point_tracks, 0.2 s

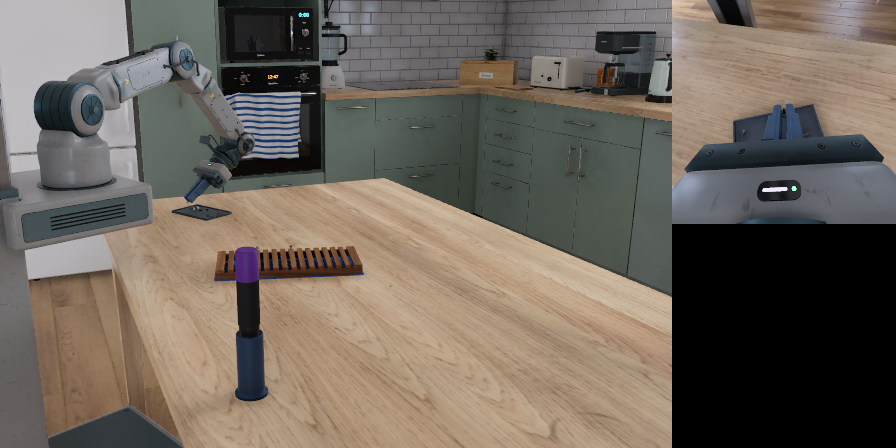R -411 -76 2016, -58 73 -36, -69 -20 70, 6. Base. Camera 513, 0 -96 -27
0: (216.6, 166.2, 2.059)
1: (192.1, 196.9, 2.007)
2: (187.1, 195.4, 2.025)
base: (0.000, 0.000, 0.000)

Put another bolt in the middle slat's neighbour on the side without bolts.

0: (225.6, 161.6, 2.004)
1: (199.0, 194.3, 1.970)
2: (196.1, 192.9, 1.986)
